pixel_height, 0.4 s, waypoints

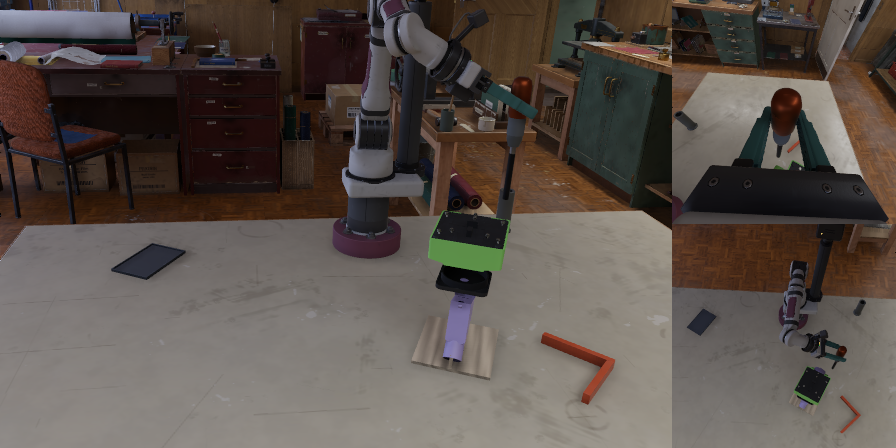R 326 236 1047, 88 47 8, 10 0 -100, 34. Camera 674, 1 40 92, 100 -3 0

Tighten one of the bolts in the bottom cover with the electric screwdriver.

R498112440500522500466
